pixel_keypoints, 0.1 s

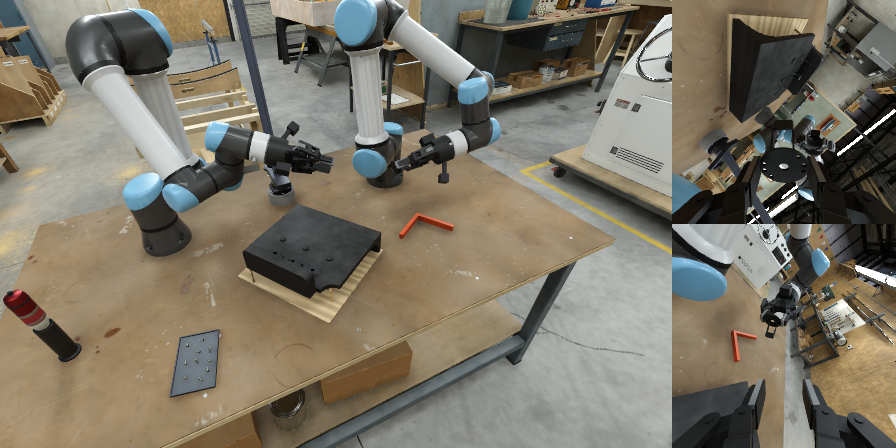R -33 -159 884, 96 21 18, 24 -28 -93, 40. L 191 -170 973, -93 37 -4, -1 -12 -99, 48. Camera 724, -5 -78 -63

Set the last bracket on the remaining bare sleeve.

R442392499484417500489402499 L593397485555403486552415476
